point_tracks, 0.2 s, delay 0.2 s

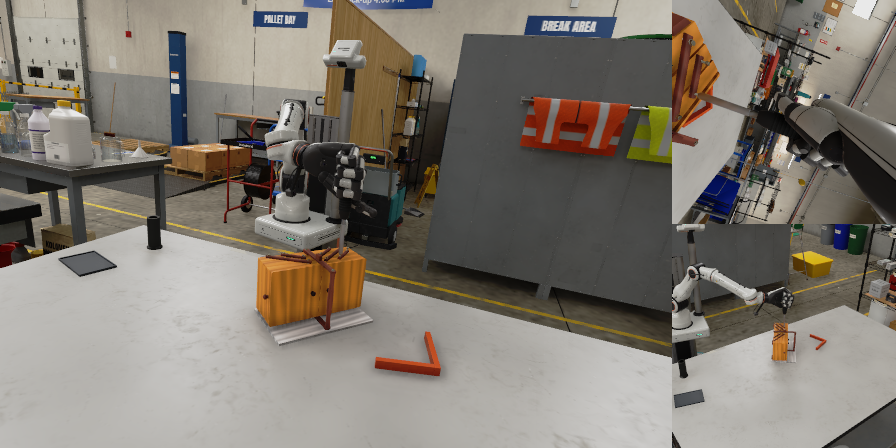R 32 -50 818, 16 56 -81, 99 -5 15, 0, tips 92 136 113, 31 50 89, 8 54 79, -17 57 81, -41 61 67. Base. Camera 503, 10 -95 -30
0: (340.6, 174.2, 0.916)
1: (345.3, 200.0, 0.817)
2: (354.5, 199.7, 0.820)
3: (0.092, 0.136, 0.113)
4: (0.031, 0.050, 0.089)
5: (0.008, 0.054, 0.079)
6: (-0.017, 0.057, 0.081)
7: (-0.041, 0.061, 0.067)
base: (0.000, 0.000, 0.000)

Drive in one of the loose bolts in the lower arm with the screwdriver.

0: (344.2, 170.7, 0.917)
1: (338.7, 194.7, 0.817)
2: (348.1, 194.8, 0.816)
3: (0.092, 0.136, 0.114)
4: (0.032, 0.051, 0.087)
5: (0.008, 0.056, 0.078)
6: (-0.017, 0.059, 0.079)
7: (-0.041, 0.061, 0.068)
